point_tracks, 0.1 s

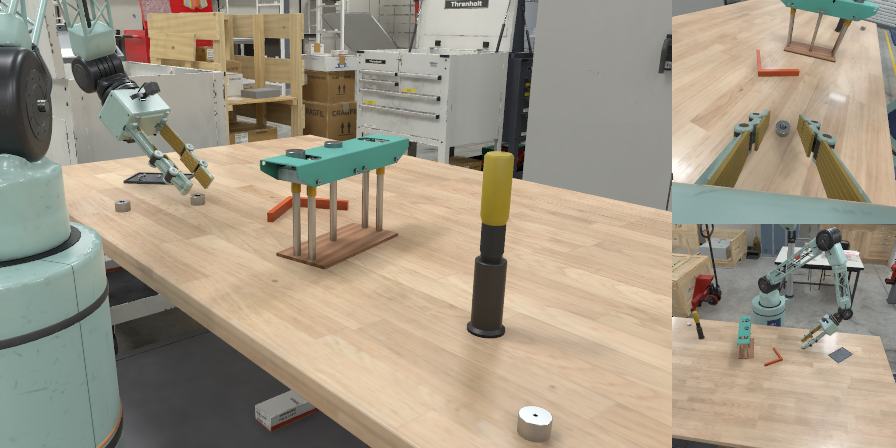R -308 -97 1384, 66 73 -18, -50 25 -83, 56. Base. Camera 371, 0 -96 -30
0: (156.9, 138.3, 1.405)
1: (203.1, 174.5, 1.415)
2: (178.9, 181.4, 1.352)
base: (0.000, 0.000, 0.000)

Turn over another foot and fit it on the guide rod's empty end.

0: (156.6, 139.6, 1.406)
1: (202.7, 175.8, 1.416)
2: (178.5, 182.8, 1.353)
